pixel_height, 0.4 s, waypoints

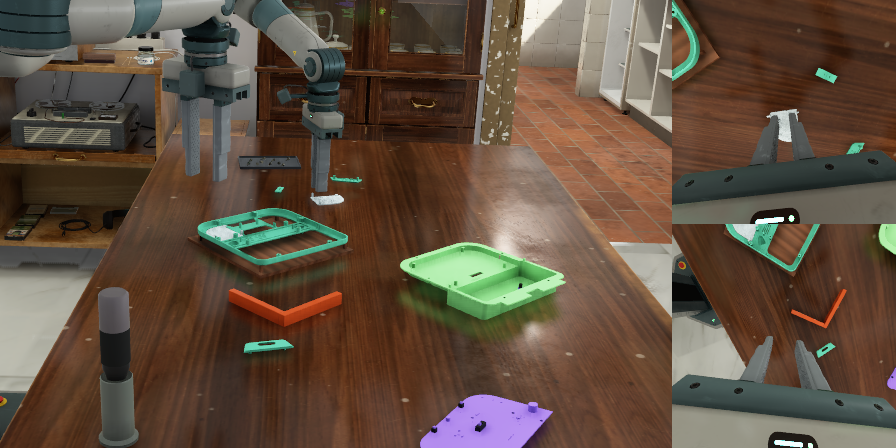R -183 423 1428, 0 100 1, 88 0 -48, 40. L -11 614 2000, 0 100 0, -34 0 94, 19. Base. Camera 654, 1 33 94, 100 -4 0

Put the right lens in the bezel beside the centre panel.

R205169231 L318186034500500500500 B500500500
